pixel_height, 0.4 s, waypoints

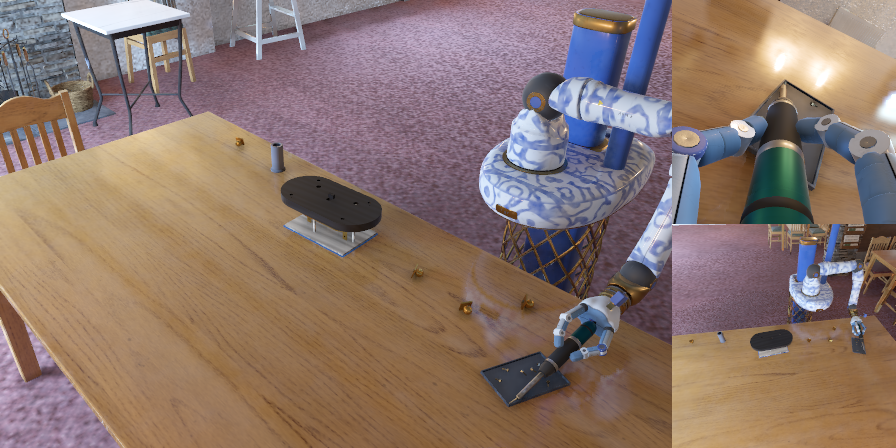R 461 882 905, -76 28 -59, -59 10 80, 22, tips 0 -22 146, 16 9 146, -14 8 146. Base. Camera 933, 0 54 84, 100 0 0

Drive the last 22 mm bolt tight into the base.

R563348053531486524496t501531481i465476466m531481475 B500500500
